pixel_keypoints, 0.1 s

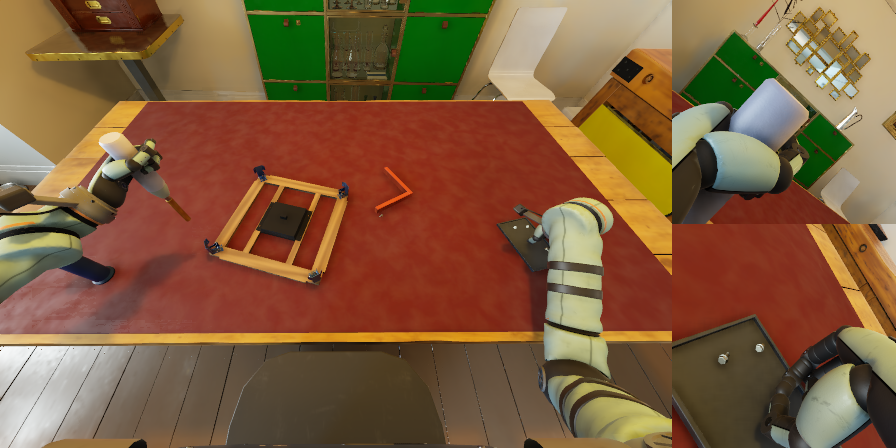R 529 42 602, 0 55 84, 87 -42 27, 0, tips 15 34 90, 16 45 91, 6 38 53. L -280 -114 371, 94 -31 14, 34 81 -48, 0, tips 30 -55 86, 16 -29 61, 5 -27 60. Base. Head 0 46. Camera 540, 0 -55 -84

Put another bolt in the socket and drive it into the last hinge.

R736473461695518467700512467t501504498i501495497m500500500 L264423503342401493342389493t498491494i501492482m500490487 B500500500 E499500
